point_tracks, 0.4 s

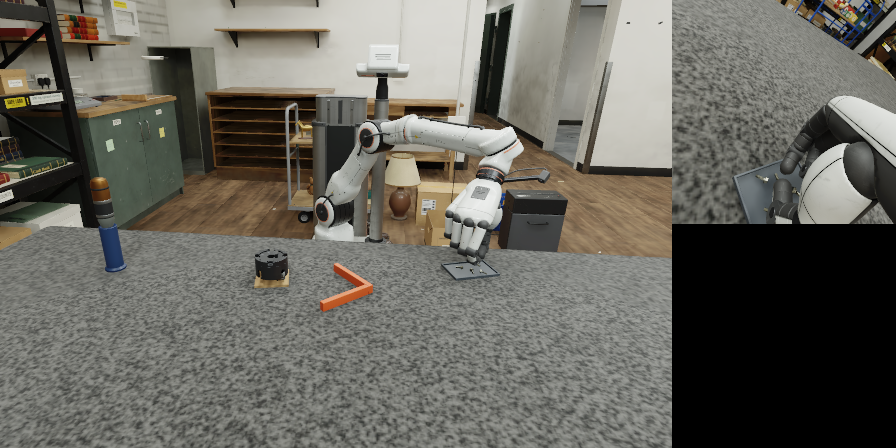R 336 91 1031, -3 94 33, -60 25 -76, 0, tips 24 52 155, 26 82 157, 9 62 105, -14 57 94, -30 56 85. Base. Camera 487, 1 -93 -36
0: (482.2, 213.5, 0.991)
1: (476.7, 259.8, 1.039)
2: (473.8, 262.4, 1.023)
3: (0.024, 0.052, 0.155)
4: (0.026, 0.082, 0.157)
5: (0.009, 0.062, 0.105)
6: (-0.014, 0.057, 0.094)
7: (-0.030, 0.056, 0.085)
base: (0.000, 0.000, 0.000)

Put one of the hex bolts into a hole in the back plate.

0: (485.2, 216.9, 0.990)
1: (479.5, 263.1, 1.037)
2: (476.6, 265.8, 1.022)
4: (0.025, 0.082, 0.156)
5: (0.009, 0.062, 0.106)
7: (-0.030, 0.055, 0.084)
